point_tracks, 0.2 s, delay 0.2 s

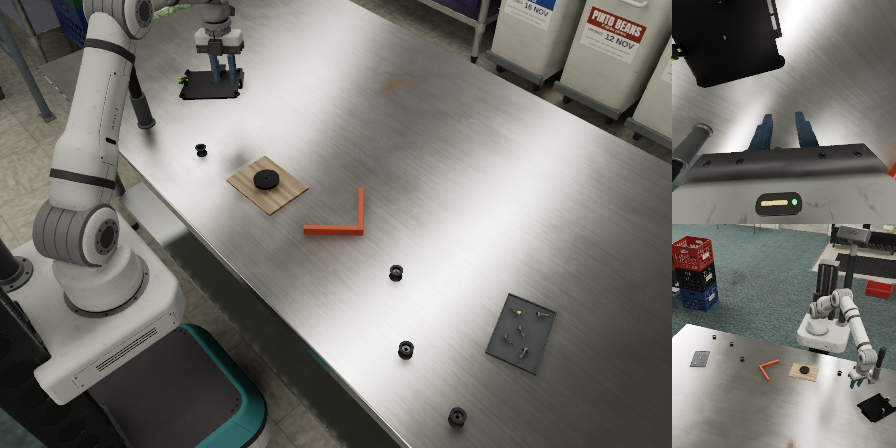R -290 -384 1425, 1 76 64, 99 6 -10, 32. Base. Camera 923, -1 -66 -75
0: (217.3, 31.0, 1.348)
1: (214.7, 76.1, 1.428)
2: (234.0, 76.8, 1.423)
base: (0.000, 0.000, 0.000)

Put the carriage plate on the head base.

0: (208.6, 12.6, 1.395)
1: (207.8, 54.5, 1.485)
2: (226.6, 54.6, 1.483)
